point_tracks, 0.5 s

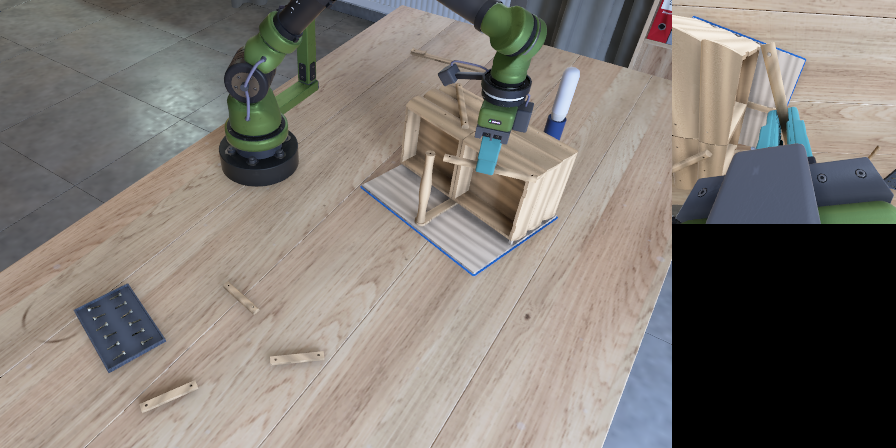R 244 -100 923, -1 72 70, -37 65 -67, 12. Camera 1533, 1 -72 -69
0: (501.6, 96.6, 0.839)
1: (487.9, 155.6, 0.934)
2: (484.1, 166.9, 0.912)

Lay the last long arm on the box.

0: (534.0, 65.0, 0.903)
1: (516.2, 123.6, 0.997)
2: (516.6, 133.0, 0.976)
